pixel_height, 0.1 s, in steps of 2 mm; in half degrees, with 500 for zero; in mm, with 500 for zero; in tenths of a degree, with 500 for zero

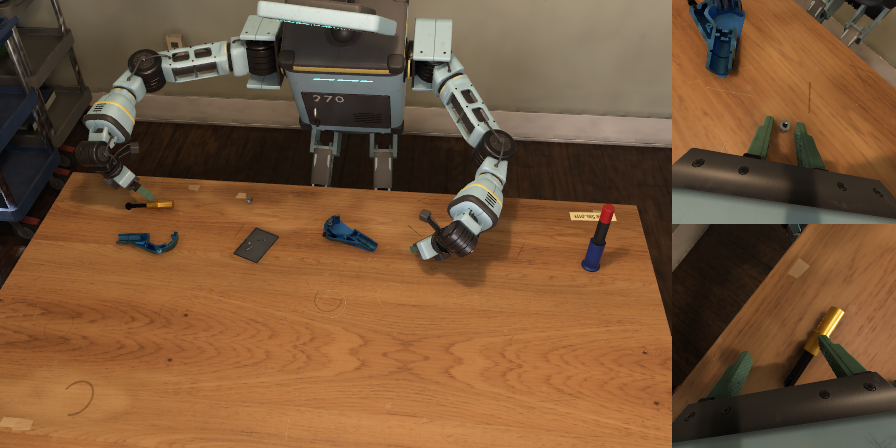R -619 1344 1580, 35 88 32, 68 -1 -74, 92. L 187 1379 1351, -37 71 59, 84 -1 54, 30. Base. Camera 2157, -2 69 72, 100 3 0

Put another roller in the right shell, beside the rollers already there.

L419245389500500500470
